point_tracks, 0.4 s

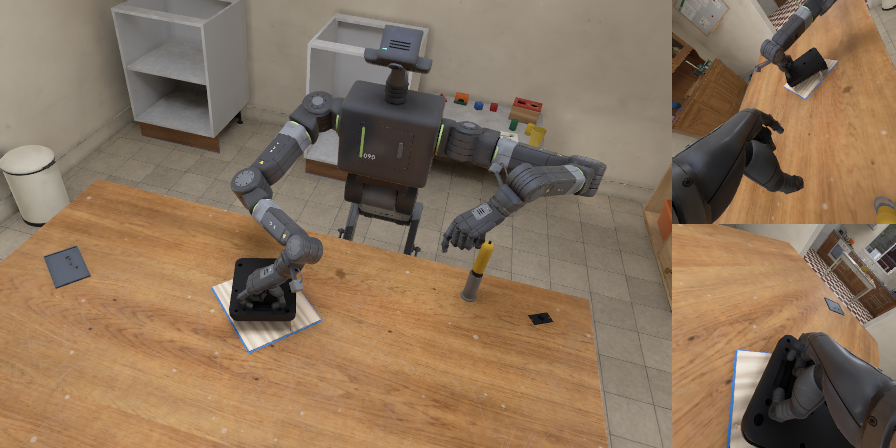R -195 222 1339, -7 79 61, -100 -2 -9, 30, tips 16 16 107, 16 78 108, 6 44 74, -10 40 65, -22 40 58. L 315 56 1270, -8 77 64, 97 -9 24, 52, tips 15 -1 124, 15 -92 125, 7 -44 74, -10 -40 66, -21 -39 59. Base. Camera 1126, 7 -76 -65
0: (260.6, 274.2, 1.265)
1: (271.0, 307.2, 1.341)
2: (251.7, 307.1, 1.337)
3: (0.016, 0.016, 0.107)
4: (0.016, 0.078, 0.108)
5: (0.006, 0.044, 0.074)
6: (-0.010, 0.040, 0.065)
7: (-0.022, 0.040, 0.058)
10: (473.2, 207.6, 1.193)
11: (473.7, 243.7, 1.278)
12: (447.7, 246.7, 1.261)
13: (0.015, -0.001, 0.124)
14: (0.015, -0.092, 0.125)
15: (0.007, -0.044, 0.074)
16: (-0.010, -0.040, 0.066)
17: (-0.021, -0.039, 0.059)
base: (0.000, 0.000, 0.000)

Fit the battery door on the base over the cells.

0: (260.4, 268.3, 1.252)
1: (270.9, 301.9, 1.328)
2: (251.4, 301.8, 1.323)
5: (0.006, 0.044, 0.073)
6: (-0.010, 0.040, 0.066)
7: (-0.021, 0.039, 0.059)
10: (473.1, 207.6, 1.193)
11: (473.8, 243.8, 1.278)
12: (447.6, 246.8, 1.261)
13: (0.015, 0.000, 0.124)
17: (-0.021, -0.039, 0.060)
